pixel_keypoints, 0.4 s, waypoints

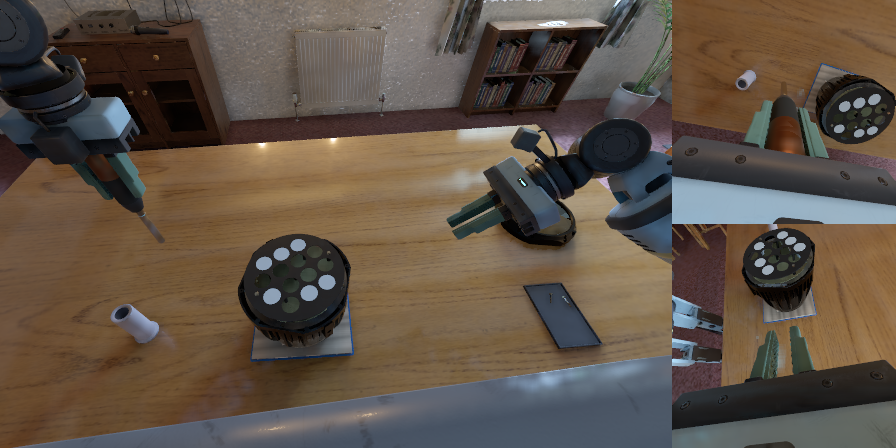R 202 3 471, -77 49 42, -12 -75 65, 16. L -308 -51 411, 0 64 77, 99 -9 8, 30. Base. Camera 629, 0 -66 -75

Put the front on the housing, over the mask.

R697442500625514500617490500 L225326498294443495279445501 B543440501
